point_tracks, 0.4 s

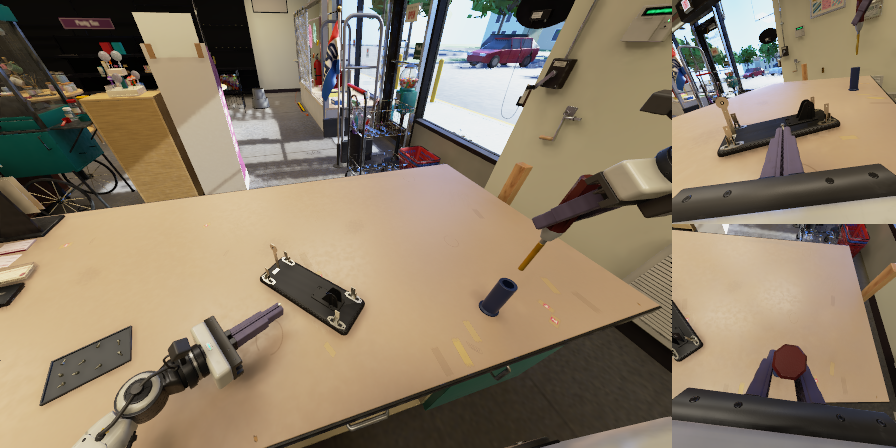R 414 -7 431, -7 36 93, 99 -9 11, 30. L -144 212 546, 68 -30 67, 72 44 -54, 2. Base. Head -14 40. Camera 569, 0 -77 -64
0: (631.6, 188.5, 0.319)
1: (538.7, 220.8, 0.428)
2: (561.9, 218.4, 0.434)
10: (226.1, 342.0, 0.466)
11: (278.3, 312.8, 0.540)
12: (273.2, 307.1, 0.552)
base: (0.000, 0.000, 0.000)
head: (-0.250, 0.692)

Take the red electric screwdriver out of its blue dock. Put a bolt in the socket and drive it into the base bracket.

0: (671.7, 146.9, 0.281)
1: (566.0, 193.3, 0.391)
2: (576.1, 192.4, 0.394)
10: (226.0, 342.1, 0.466)
11: (278.1, 312.7, 0.540)
12: (273.3, 307.2, 0.551)
